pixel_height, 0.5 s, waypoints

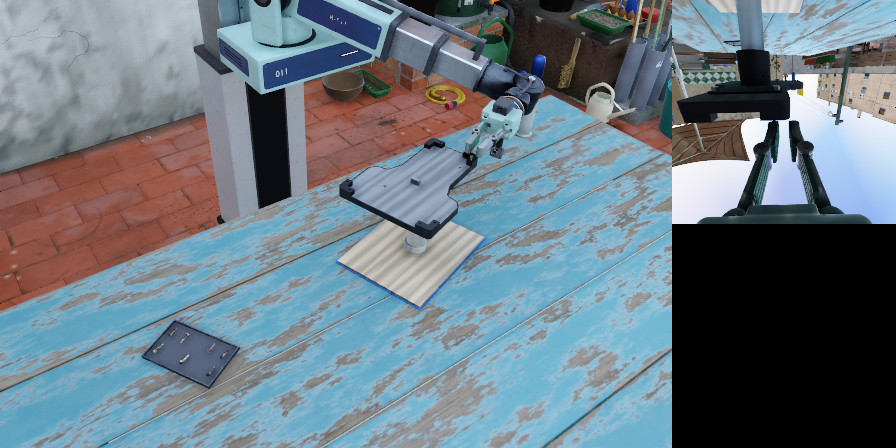R 284 653 1010, -59 9 -80, 81 3 -59, 12. Base. Camera 878, 0 65 76, 100 0 0

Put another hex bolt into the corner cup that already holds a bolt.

R457143245520508500500
